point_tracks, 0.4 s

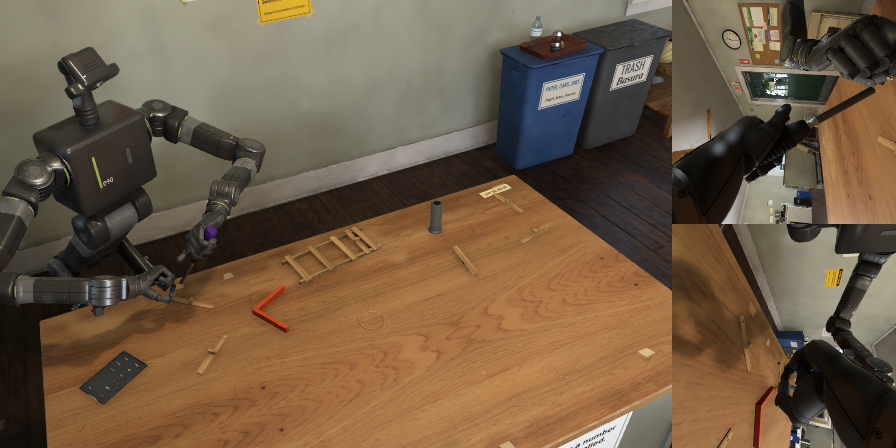R -446 196 1663, 76 46 46, -6 -66 75, 0, tips 18 40 106, 19 52 108, 7 45 62, -10 43 56, -22 42 51. L -330 102 1539, 34 89 -29, 75 -7 65, 0, tips 63 -97 79, 21 -37 85, 5 -30 72, -10 -28 66, -29 -45 75. Base. Camera 2001, -5 -80 -59
0: (136.2, 275.5, 1.608)
1: (175.0, 296.0, 1.656)
2: (176.0, 290.6, 1.671)
3: (0.018, 0.040, 0.106)
4: (0.019, 0.052, 0.108)
5: (0.007, 0.045, 0.062)
6: (-0.010, 0.043, 0.056)
7: (-0.022, 0.042, 0.051)
10: (194.9, 221.1, 1.575)
11: (211.0, 262.0, 1.546)
12: (204.1, 262.9, 1.533)
13: (0.063, -0.097, 0.079)
14: (0.021, -0.037, 0.085)
15: (0.005, -0.030, 0.072)
16: (-0.010, -0.028, 0.066)
17: (-0.029, -0.045, 0.075)
base: (0.000, 0.000, 0.000)

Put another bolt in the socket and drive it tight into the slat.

0: (137.1, 274.6, 1.611)
1: (176.5, 294.3, 1.657)
2: (177.4, 289.0, 1.673)
3: (0.020, 0.055, 0.097)
4: (0.023, 0.036, 0.096)
6: (-0.010, 0.042, 0.056)
7: (-0.021, 0.041, 0.051)
10: (192.5, 224.8, 1.584)
11: (208.4, 265.6, 1.555)
12: (201.5, 266.5, 1.542)
13: (0.064, -0.096, 0.080)
14: (0.021, -0.037, 0.081)
15: (0.005, -0.032, 0.069)
16: (-0.011, -0.030, 0.063)
17: (-0.029, -0.045, 0.074)
